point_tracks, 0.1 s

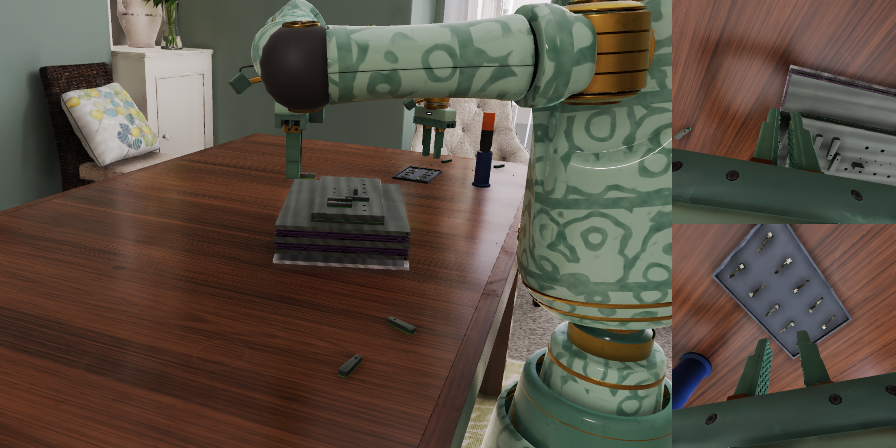R 257 -192 1669, -4 95 31, -64 -26 73, 28. L -67 -86 982, -4 95 31, 5 -31 95, 11. Base. Camera 391, 4 -95 -31
0: (434.7, 106.8, 1.632)
1: (437.3, 153.4, 1.652)
2: (423.9, 150.2, 1.687)
10: (294.1, 91.5, 0.945)
11: (293.8, 166.3, 0.997)
12: (291.6, 170.6, 0.968)
base: (0.000, 0.000, 0.000)

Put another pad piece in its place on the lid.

0: (434.6, 106.8, 1.632)
1: (437.3, 153.4, 1.652)
2: (423.9, 150.1, 1.687)
10: (294.0, 91.5, 0.945)
11: (293.4, 167.1, 0.992)
12: (292.0, 169.9, 0.973)
base: (0.000, -0.006, 0.000)
